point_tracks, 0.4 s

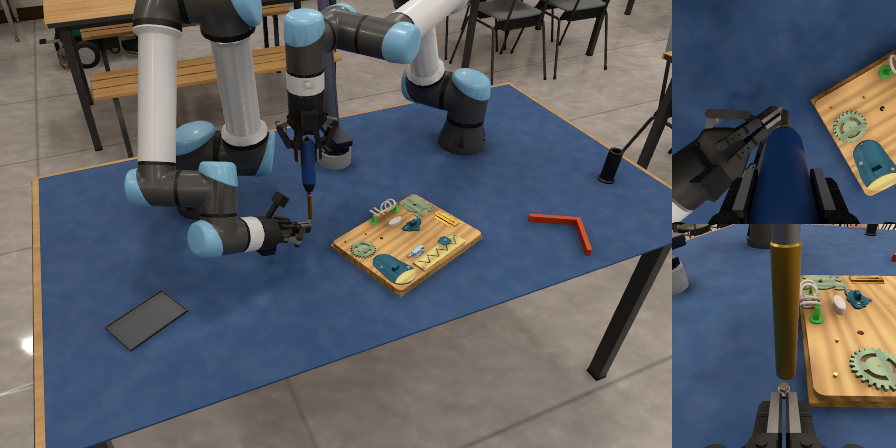R -81 9 1328, 66 -8 74, 69 46 -56, 2. L -61 -157 1215, 0 78 63, 98 -12 15, 32. Camera 925, 1 -78 -63
0: (262.7, 231.5, 1.239)
1: (297.9, 224.7, 1.334)
2: (303.9, 229.0, 1.322)
10: (305.2, 100.9, 1.139)
11: (318.7, 149.9, 1.219)
12: (295.0, 152.3, 1.211)

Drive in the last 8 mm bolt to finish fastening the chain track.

0: (262.6, 231.4, 1.239)
1: (298.1, 224.8, 1.333)
2: (303.6, 228.7, 1.322)
10: (303.7, 101.3, 1.138)
11: (310.0, 151.1, 1.215)
12: (300.9, 152.0, 1.212)
